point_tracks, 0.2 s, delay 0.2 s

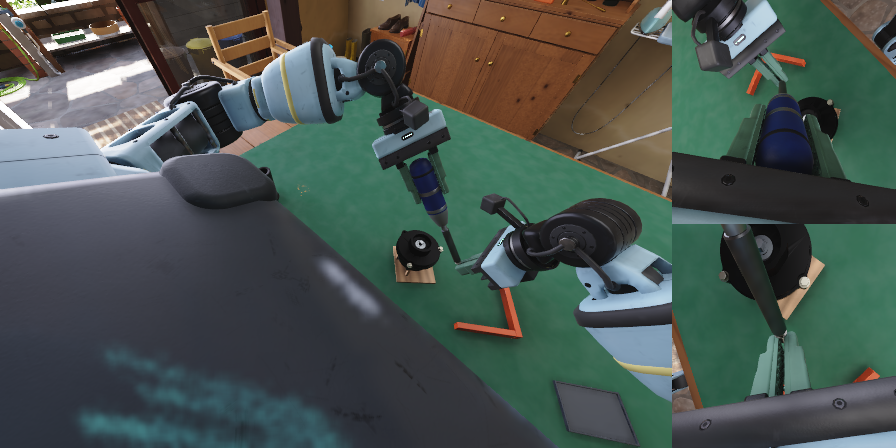R 258 86 478, -23 37 90, 71 -57 41, 4. L 166 -58 424, 46 84 29, -86 34 39, 37. Head 45 55. Camera 567, 0 -57 -82
0: (519.5, 250.2, 0.370)
1: (461.1, 269.9, 0.473)
2: (466.8, 262.3, 0.483)
10: (402.8, 125.8, 0.390)
11: (412.9, 196.4, 0.435)
12: (445.1, 183.8, 0.413)
head: (0.784, 0.959)

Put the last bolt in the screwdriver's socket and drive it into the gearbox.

0: (518.9, 247.3, 0.367)
1: (460.5, 266.9, 0.471)
2: (465.4, 260.4, 0.479)
10: (402.9, 126.3, 0.390)
11: (416.0, 195.9, 0.433)
12: (442.5, 185.4, 0.415)
